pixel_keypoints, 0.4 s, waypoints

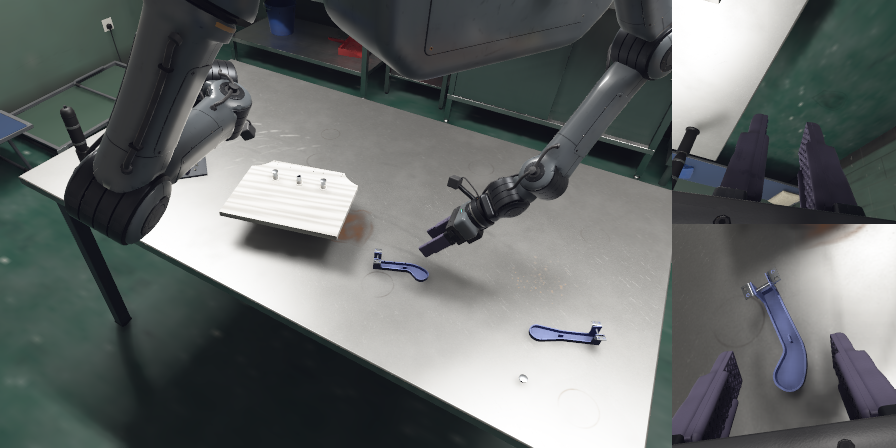R 220 40 1136, -66 46 59, 38 -47 79, 70. L -301 -126 990, -42 60 68, -23 66 -72, 27. Base. Camera 900, 1 -74 -68

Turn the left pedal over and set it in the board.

R624512526580564526583524519 L366341500 B500500500
